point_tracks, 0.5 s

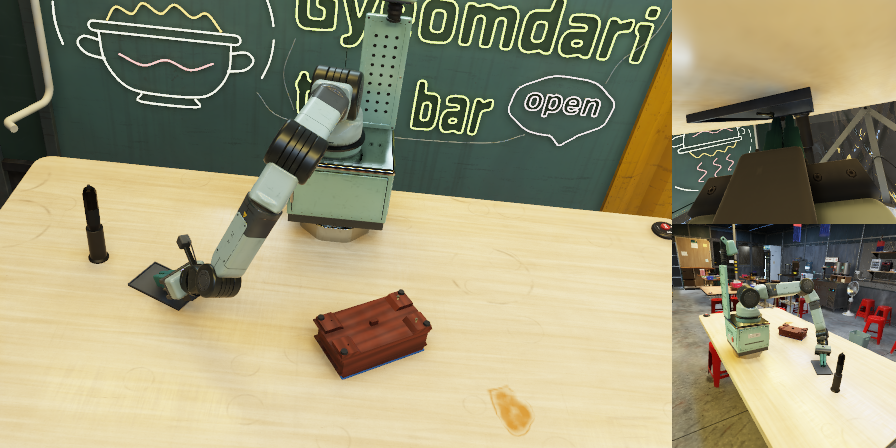R -401 126 1625, -70 4 71, -63 44 -64, 6. Camera 1917, 9 -79 -61
0: (190.1, 278.8, 1.539)
1: (165.8, 275.0, 1.633)
2: (156.8, 280.5, 1.617)

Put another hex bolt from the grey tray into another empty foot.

0: (203.7, 265.3, 1.471)
1: (191.2, 269.2, 1.580)
2: (182.9, 272.1, 1.570)
